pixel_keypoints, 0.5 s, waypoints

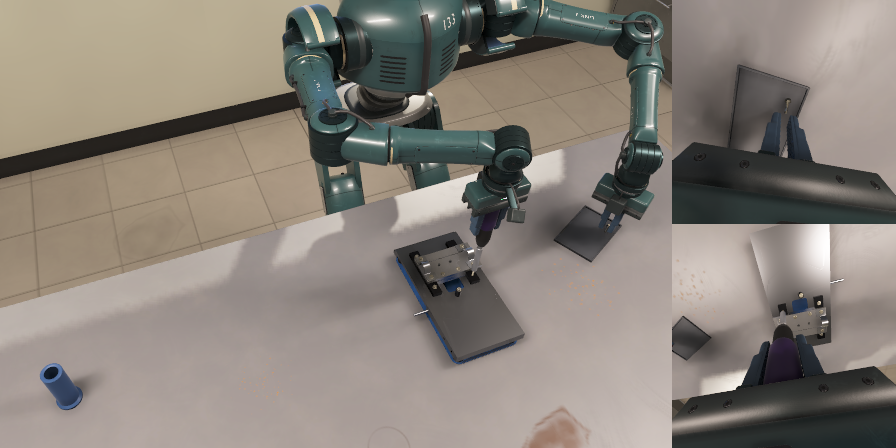R 289 2 1178, -2 61 79, -93 28 -23, 34. L 629 2 1406, 0 66 75, 77 48 -42, 11. Base. Camera 1091, 0 -66 -75

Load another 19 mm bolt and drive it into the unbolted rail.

R660441503651499499642504506 L787445500 B500500500
